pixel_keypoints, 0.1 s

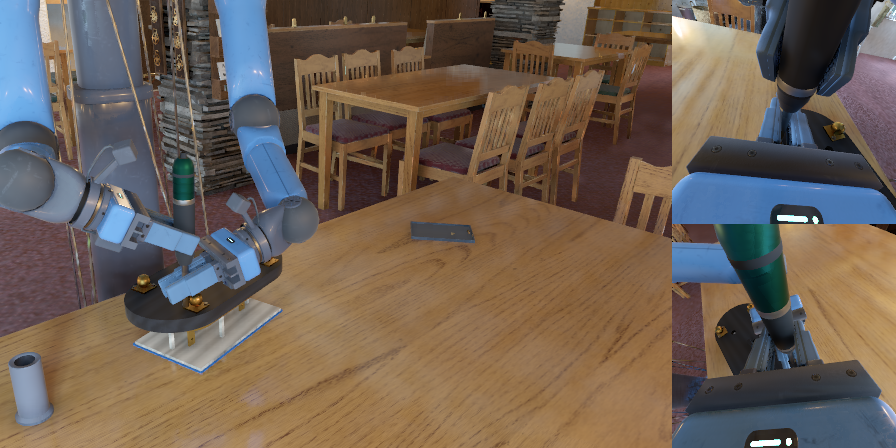R -217 20 869, 75 33 58, 46 37 -81, 30. L -238 94 886, -78 45 -43, -60 -35 72, 14. Base. Camera 573, 3 -92 -38

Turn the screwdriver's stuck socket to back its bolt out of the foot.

R263480495344514482347523510 L404534500333592493339599505 B500500500
